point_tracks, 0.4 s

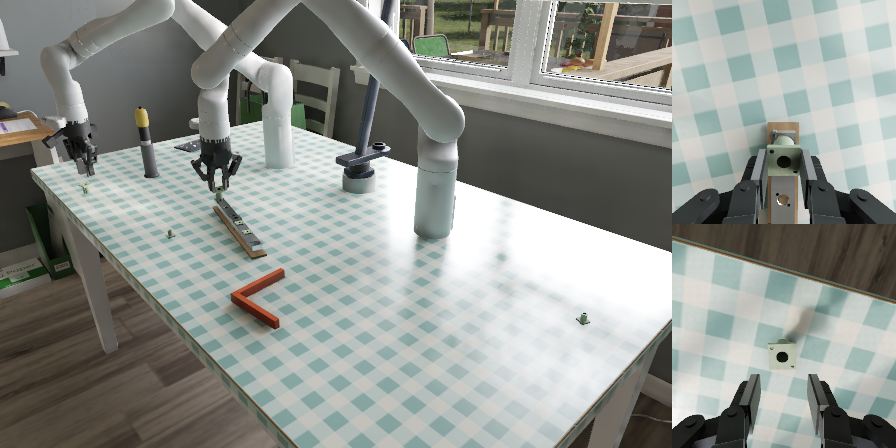R -736 -165 1489, 1 90 44, -83 -24 51, 39. L -313 -110 1353, -8 80 60, 88 -23 42, 26. Camera 1339, -1 -90 -44
0: (74.8, 126.6, 1.437)
1: (90.1, 168.6, 1.475)
2: (78.6, 164.9, 1.504)
10: (214.6, 141.5, 1.281)
11: (225.8, 180.0, 1.362)
12: (209.1, 183.3, 1.343)

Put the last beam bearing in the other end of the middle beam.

0: (72.9, 135.6, 1.438)
1: (88.6, 177.2, 1.476)
2: (76.4, 173.6, 1.505)
10: (215.2, 144.1, 1.283)
11: (221.8, 183.3, 1.359)
12: (214.3, 184.8, 1.351)
